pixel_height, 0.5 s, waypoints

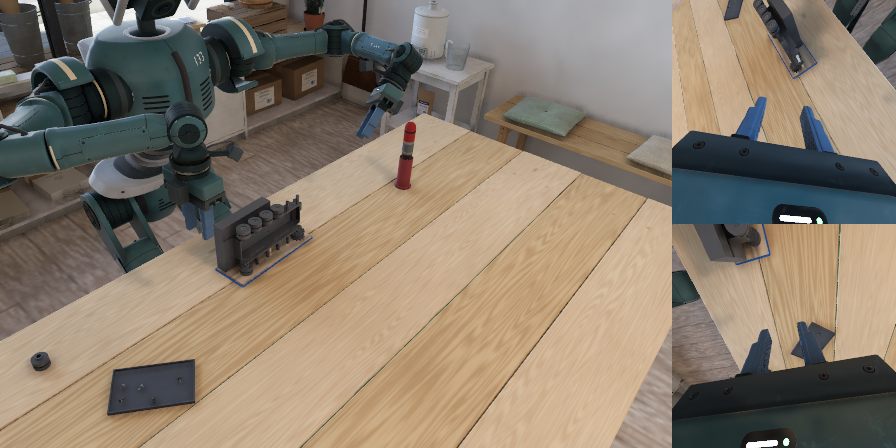R -226 620 809, 0 100 0, 78 0 -62, 36. L 96 613 1201, -47 71 -53, -20 50 84, 46. Base. Camera 850, 3 60 80, 100 -4 0

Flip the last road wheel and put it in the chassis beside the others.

R199226231500500500500 L363132238 B507470500
